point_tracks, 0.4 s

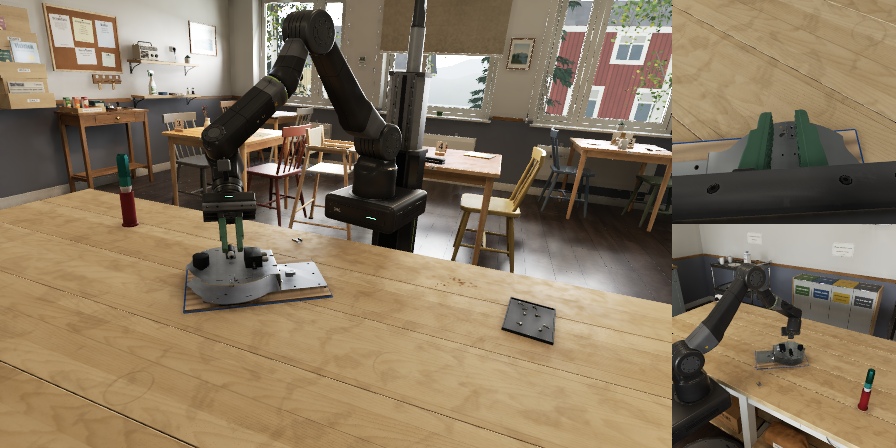R -215 45 841, 19 86 -47, -96 6 -29, 19. Base. Camera 1227, 5 -94 -34
0: (227.6, 196.7, 0.897)
1: (241.1, 243.9, 0.847)
2: (221.8, 245.3, 0.835)
base: (0.000, 0.000, 0.000)

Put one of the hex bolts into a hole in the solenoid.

0: (227.7, 195.8, 0.896)
1: (241.3, 243.0, 0.846)
2: (221.9, 244.4, 0.834)
